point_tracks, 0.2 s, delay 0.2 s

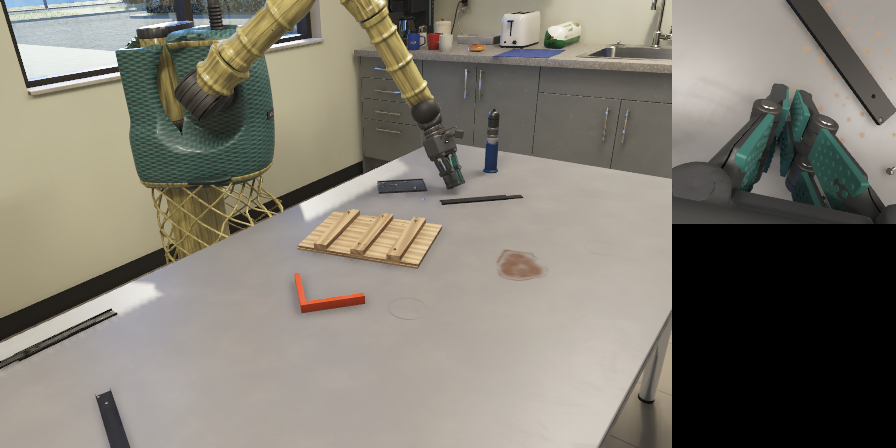R 358 -130 1616, 38 93 1, -75 31 -58, 6. Base. Camera 1374, -6 -91 -42
0: (438.4, 143.2, 1.615)
1: (456.0, 178.9, 1.624)
2: (450.7, 181.2, 1.609)
base: (0.000, 0.000, 0.000)

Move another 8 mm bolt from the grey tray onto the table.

0: (438.4, 144.0, 1.615)
1: (455.5, 179.8, 1.622)
2: (451.4, 181.6, 1.611)
